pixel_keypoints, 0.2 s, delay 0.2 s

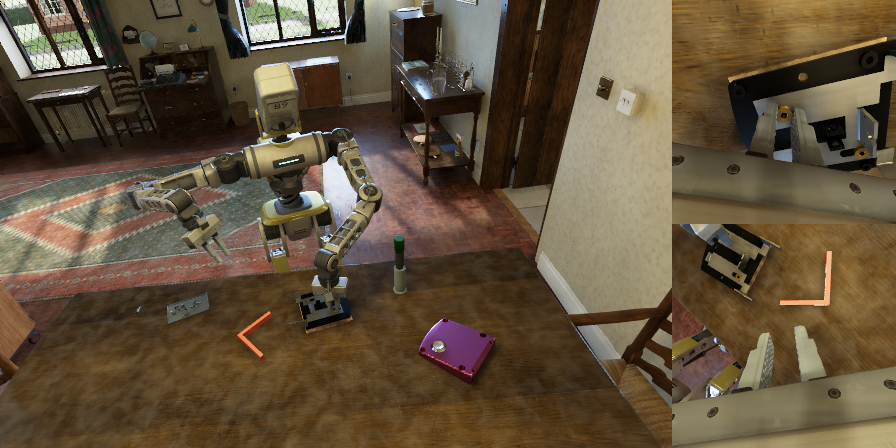R -354 98 1168, 50 78 37, -51 61 -61, 24. L -7 282 1270, 11 81 57, -97 -3 23, 16. Base. Camera 987, -11 -82 -57

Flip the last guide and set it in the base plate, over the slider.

R362501500 L493584501490622502504623499 B500500500
